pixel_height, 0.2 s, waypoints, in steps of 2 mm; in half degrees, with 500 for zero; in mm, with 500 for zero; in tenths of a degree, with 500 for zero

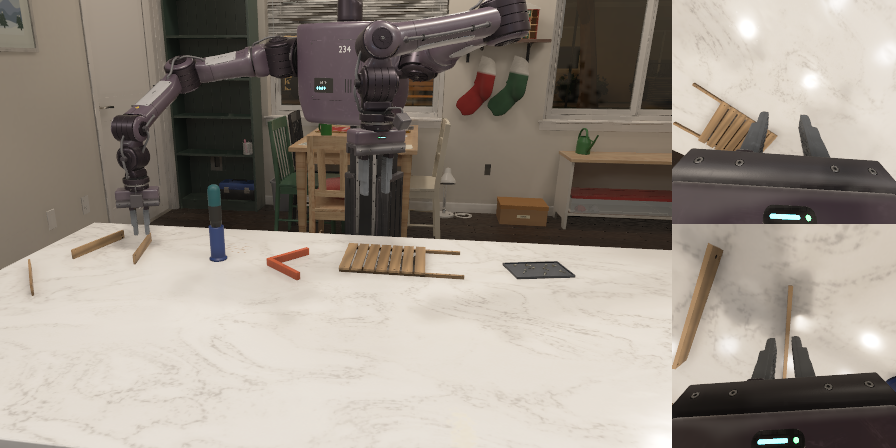R -546 457 1405, -1 100 0, 97 0 24, 19. L 80 252 1053, 0 100 0, -92 0 -40, 38. Base. Camera 1273, 0 30 95, 100 0 0

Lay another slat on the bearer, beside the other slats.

R143231404500515500500 L374187511 B500500500
